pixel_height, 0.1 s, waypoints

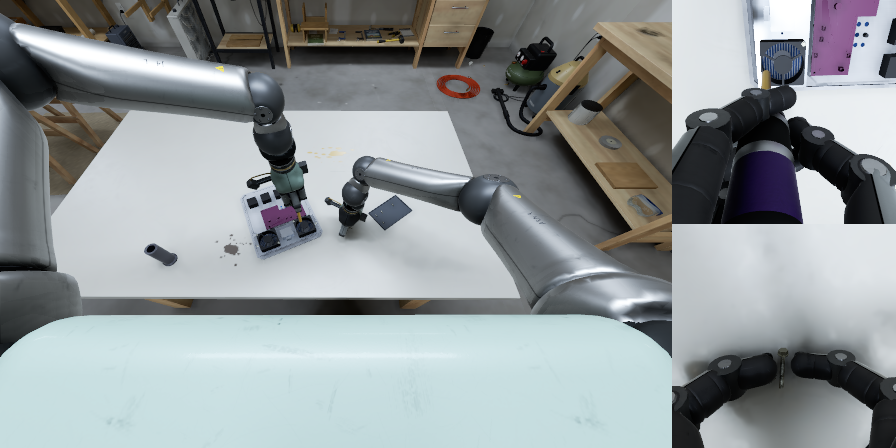R 42 748 418, -6 99 9, 40 -6 91, 8, tips 0 -14 128, 23 102 129, 0 12 131, -23 103 129. L -121 529 390, 1 100 8, -34 -7 94, 24, tips 0 9 144, 23 -1 147, 0 -33 146, -23 10 140. Base. Head 0 60. Camera 749, 0 87 50, 100 0 0

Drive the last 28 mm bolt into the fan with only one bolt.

R346225000500500500497t500502501i500500500m500498500r500500500 L294197220500500500486t500482491i500501500m500527491r500501499 B500499500 E500499
